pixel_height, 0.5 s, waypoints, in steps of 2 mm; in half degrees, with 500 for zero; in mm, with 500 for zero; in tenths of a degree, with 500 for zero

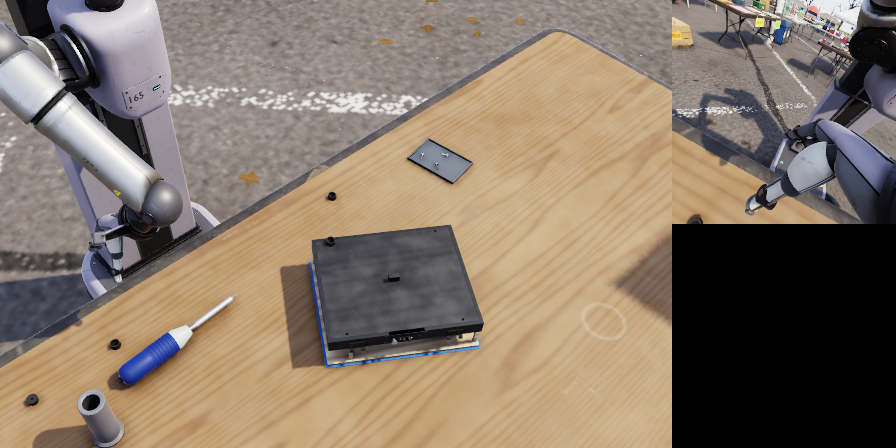R -370 926 693, -30 90 -32, -60 9 80, 81, tips 13 -10 103, 17 86 105, 3 90 105, -11 90 102. Base. Camera 1788, 1 77 64, 100 -1 0

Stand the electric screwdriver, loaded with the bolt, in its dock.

R109277428453556484500t499500500i500504499m500500500r500500500 B500500500
